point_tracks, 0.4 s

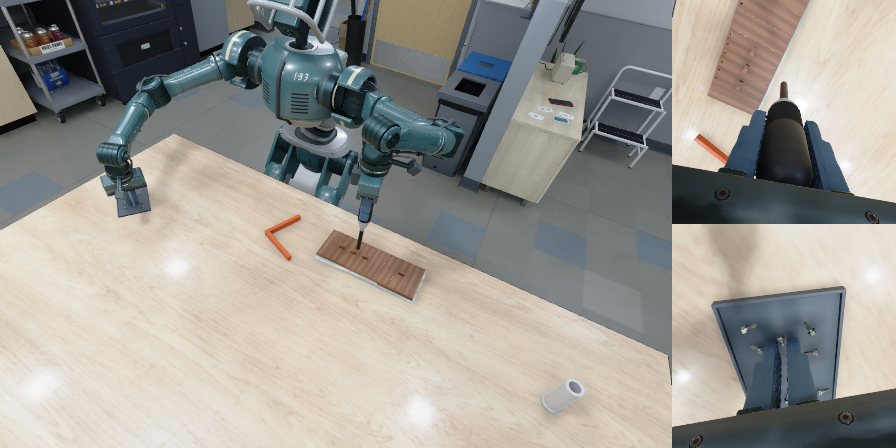R -662 -74 1162, -18 57 80, -84 32 -43, 7. L 71 -33 849, -9 70 71, -25 68 -70, 33. Base. Camera 1612, 9 -70 -71
0: (120.9, 175.3, 1.066)
1: (136.3, 199.0, 1.168)
2: (127.2, 201.5, 1.156)
10: (373.1, 168.2, 0.764)
11: (362.8, 216.3, 0.831)
12: (366.9, 202.0, 0.868)
base: (0.000, 0.000, 0.000)

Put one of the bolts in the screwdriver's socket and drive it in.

0: (121.0, 175.5, 1.066)
1: (135.2, 199.5, 1.167)
2: (128.5, 201.3, 1.158)
10: (373.0, 167.8, 0.764)
11: (364.1, 211.4, 0.842)
12: (365.7, 205.9, 0.856)
